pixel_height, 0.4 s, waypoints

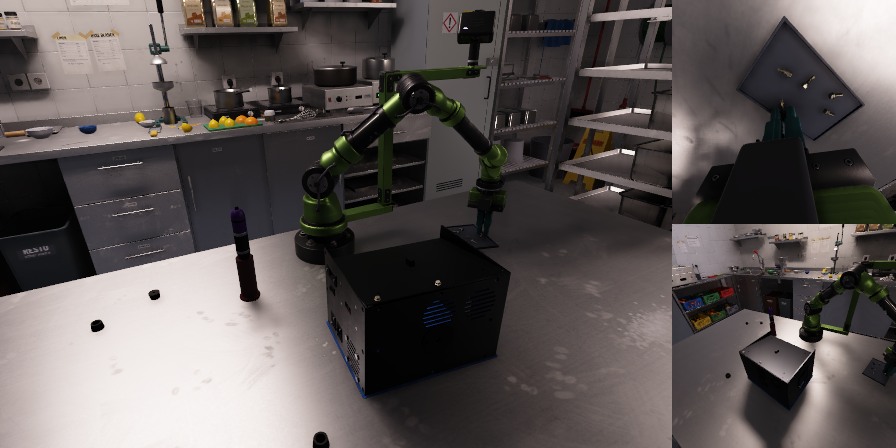R 418 501 1012, 0 100 0, -86 0 51, 8. Camera 524, -1 42 91, 100 3 0

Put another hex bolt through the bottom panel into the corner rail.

R484221082487451519492
